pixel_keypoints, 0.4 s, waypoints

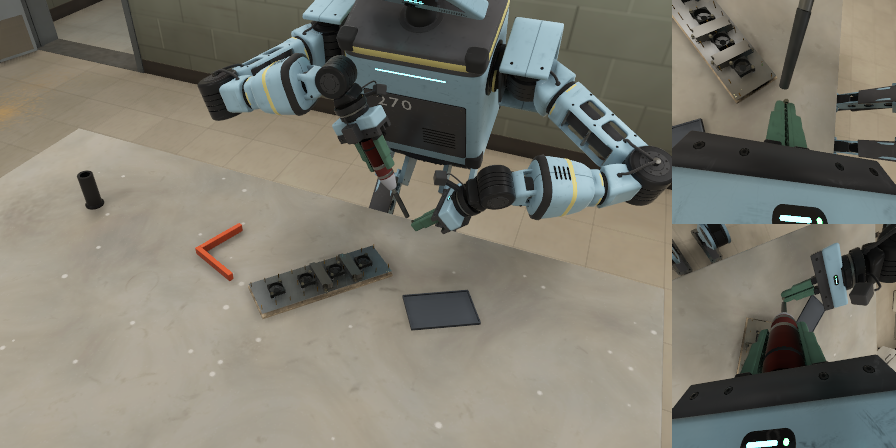R 96 -130 1222, 46 80 39, 70 -6 -71, 36. L 187 0 1286, -66 36 67, 40 -58 71, 2. Base. Camera 921, 0 -77 -64

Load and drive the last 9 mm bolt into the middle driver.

R519337499535411497551406502 L623468500582495498579501502 B500500500
